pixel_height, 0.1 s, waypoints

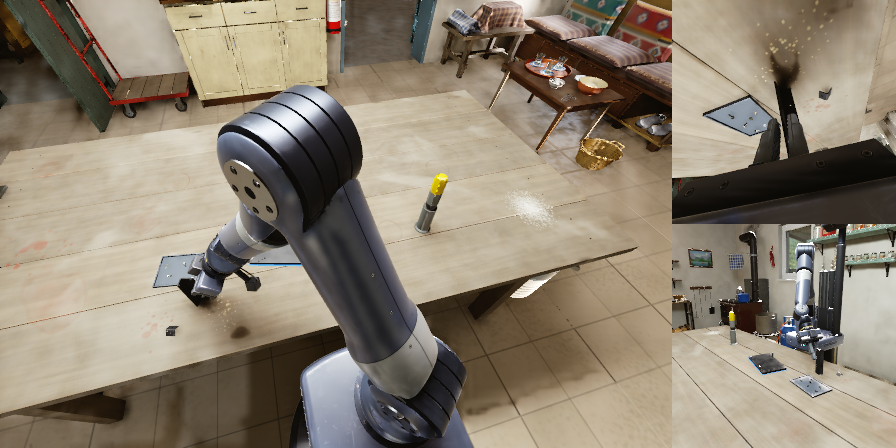R -323 613 301, -61 79 0, 0 0 -100, 13. Base. Camera 689, 0 78 62, 100 0 0

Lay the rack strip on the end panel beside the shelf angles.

R197286069500500500500 B500500500
